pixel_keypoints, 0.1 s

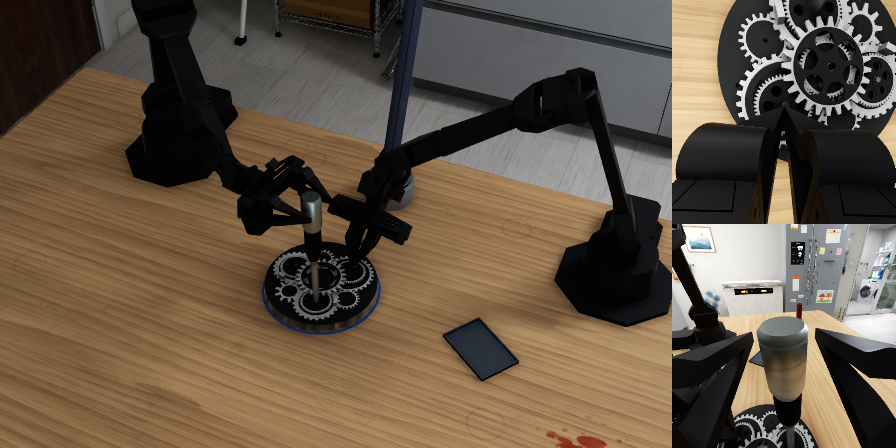R -33 -23 1483, 82 42 -39, -57 53 -63, 56. L 34 69 1671, -28 86 42, -89 -40 23, 0. Camera 1231, -1 -73 -68

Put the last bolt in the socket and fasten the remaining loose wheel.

R421434500489463495469490503 L537470500512551500523560500
